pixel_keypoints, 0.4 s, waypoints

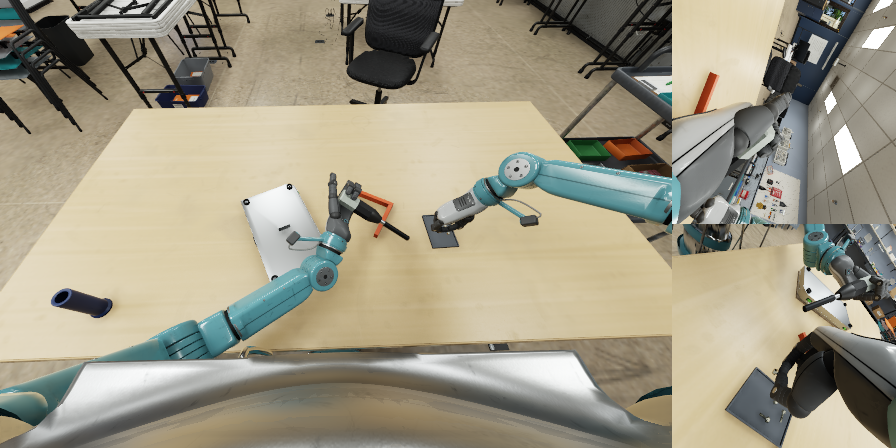R 292 16 629, 14 47 87, -99 13 9, 0, tips 18 37 106, 20 49 108, 7 45 63. L 52 -97 509, 48 -75 -46, -10 48 -87, 0, tips 66 -95 80, 22 -46 80, 5 -43 77. Base. Head -1 58. Camera 1370, 0 -53 -85

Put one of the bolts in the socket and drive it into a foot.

R614476479607511480596508488t501508496i502491493m500500500 L497494498523434498523430498t498499500i500501494m500500494
